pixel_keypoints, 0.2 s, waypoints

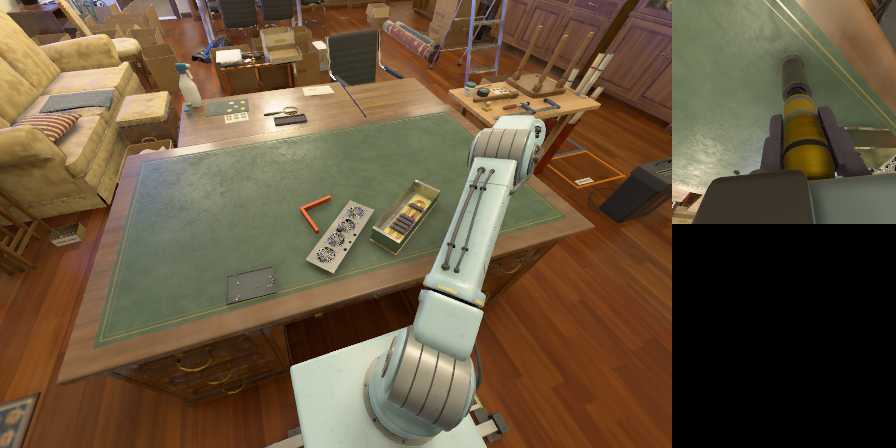R 511 -115 887, -1 65 76, -37 70 -61, 33. Base. Camera 1524, 0 -65 -76

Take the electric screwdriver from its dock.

R679383460660429453660435475 B500500500
